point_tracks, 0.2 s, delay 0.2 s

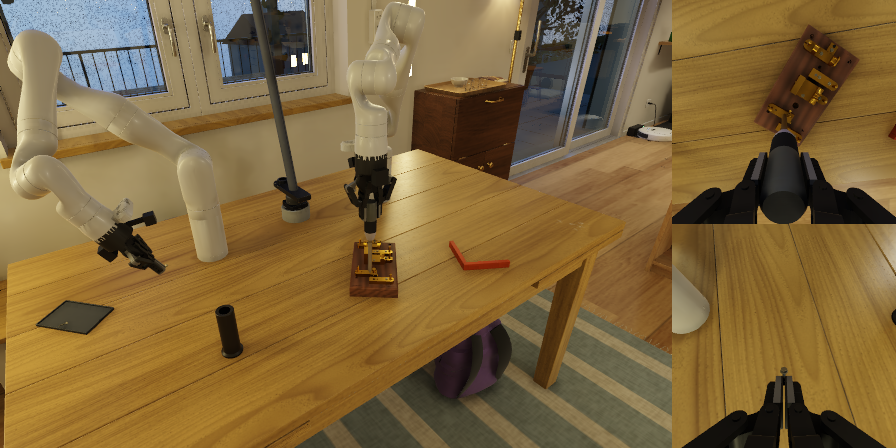R -444 101 1027, 52 63 58, 38 44 -82, 1. L 85 -35 1026, 3 89 46, 90 -22 37, 31. Camera 687, -3 -88 -48
0: (114.1, 233.9, 0.957)
1: (154.1, 261.9, 1.035)
2: (154.3, 266.4, 1.018)
10: (369.9, 161.9, 0.970)
11: (378.4, 206.4, 1.035)
12: (360.3, 210.8, 1.016)

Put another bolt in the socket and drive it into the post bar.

0: (148.4, 231.6, 0.964)
1: (192.9, 250.3, 1.044)
2: (194.4, 254.1, 1.028)
10: (370.1, 164.0, 0.973)
11: (373.2, 209.6, 1.032)
12: (366.1, 211.3, 1.025)
